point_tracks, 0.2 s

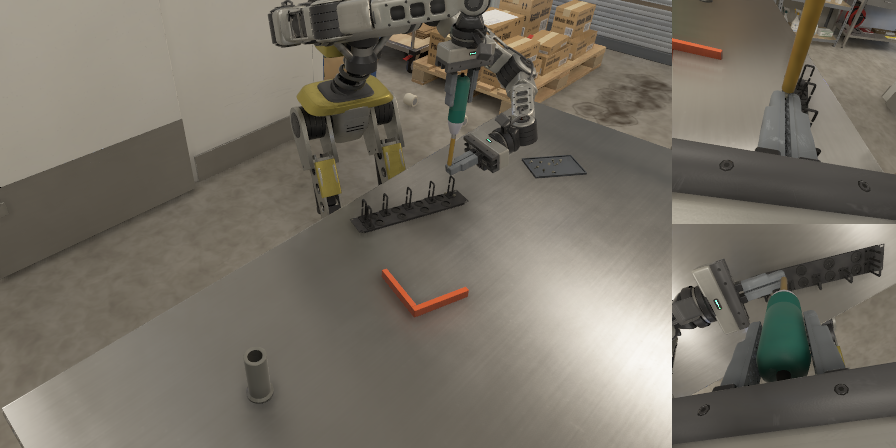R 263 -270 1177, 0 78 62, -92 25 -31, 36. L 273 -131 1293, -87 45 -18, -44 -56 71, 2. Base. Camera 1590, 0 -78 -62
0: (466.1, 41.5, 1.103)
1: (469.0, 94.5, 1.186)
2: (446.8, 99.3, 1.168)
10: (492.9, 145.4, 1.314)
11: (448.4, 165.0, 1.300)
12: (453.8, 169.5, 1.285)
base: (0.000, 0.000, 0.000)

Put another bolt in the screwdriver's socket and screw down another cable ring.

0: (465.8, 43.4, 1.105)
1: (466.8, 96.6, 1.187)
2: (448.6, 100.5, 1.172)
10: (493.0, 145.2, 1.314)
11: (448.7, 164.9, 1.299)
12: (453.7, 169.0, 1.285)
